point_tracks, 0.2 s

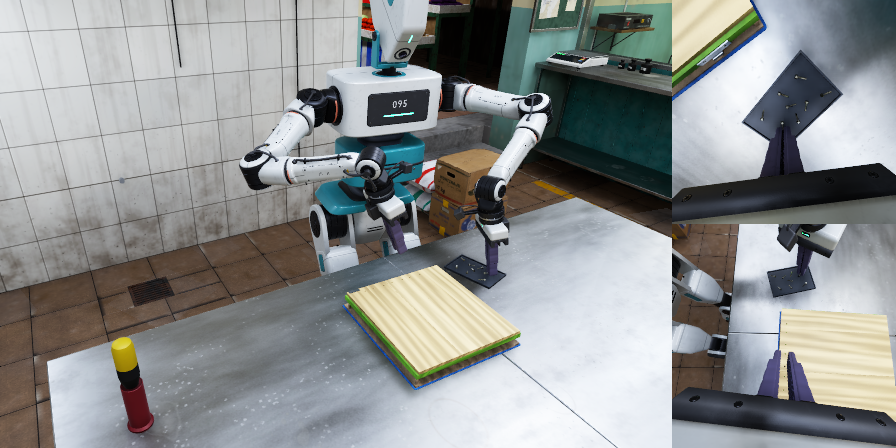R 163 57 1271, 32 75 57, 39 45 -81, 12. L 445 131 1415, 17 86 48, -8 -47 88, 2. Base. Camera 1555, 2 -88 -47
0: (386.1, 209.3, 1.202)
1: (395.4, 242.2, 1.284)
2: (401.6, 248.3, 1.258)
10: (490.4, 233.0, 1.358)
11: (489.7, 266.8, 1.425)
12: (492.4, 271.0, 1.405)
base: (0.000, 0.000, 0.000)

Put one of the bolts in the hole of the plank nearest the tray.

0: (403.7, 211.6, 1.213)
1: (412.0, 244.1, 1.294)
2: (418.5, 250.2, 1.268)
10: (490.4, 233.1, 1.357)
11: (489.6, 266.6, 1.425)
12: (492.5, 271.2, 1.404)
